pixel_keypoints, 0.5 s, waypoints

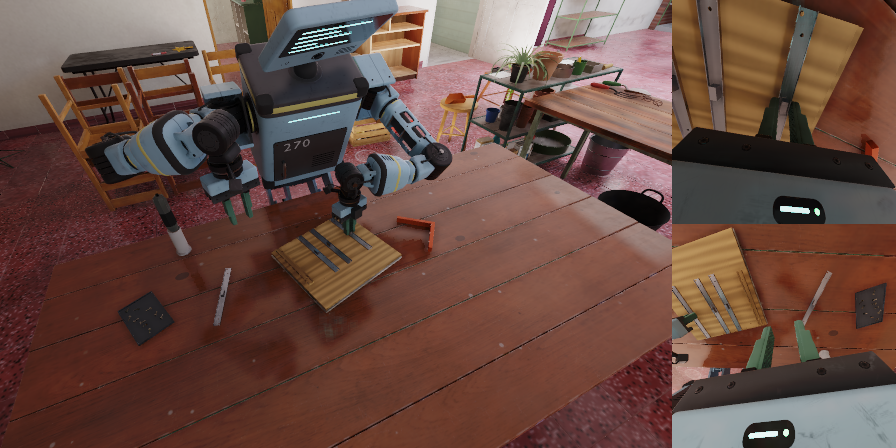R -225 -20 759, 3 75 66, -77 43 -46, 30. L 46 18 1084, 3 75 66, 76 -44 47, 16. Base. Camera 766, -3 -75 -66

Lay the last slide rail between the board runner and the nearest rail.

R392421500 L515455469520494473510503468 B500500500
